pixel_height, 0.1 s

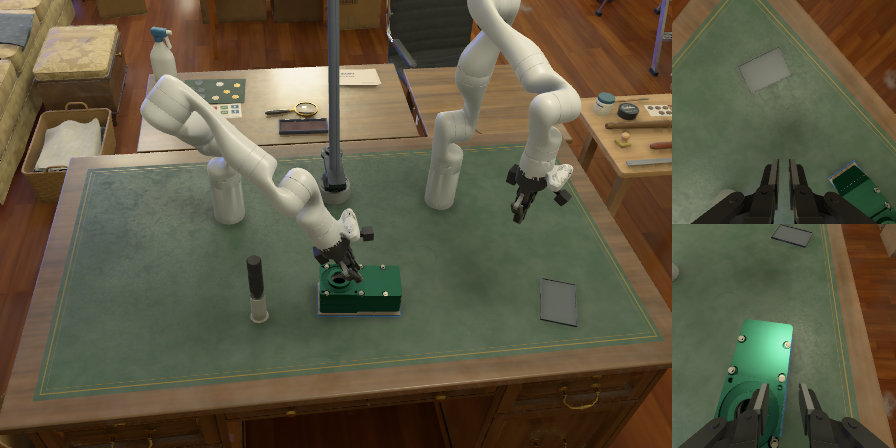R 75 1167 998, 46 88 6, 15 -1 -99, 31. L 481 1058 1098, 0 100 0, -61 0 -79, 10. Camera 1349, 2 71 70, 100 -2 0

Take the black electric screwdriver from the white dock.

R334263204498497511503 L520212291
